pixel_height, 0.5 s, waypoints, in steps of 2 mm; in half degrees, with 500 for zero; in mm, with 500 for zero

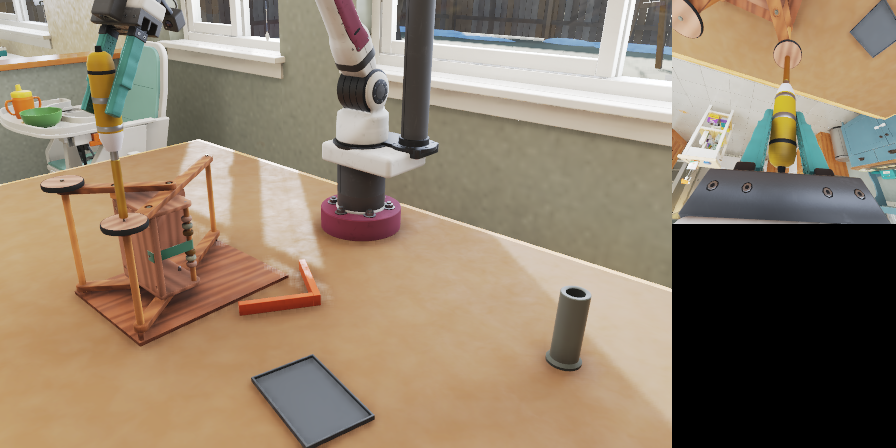R -288 150 717, -25 86 -45, 88 0 -48, 31. Camera 1261, 0 40 92, 100 0 0

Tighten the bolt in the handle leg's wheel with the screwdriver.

R103108553500500500470
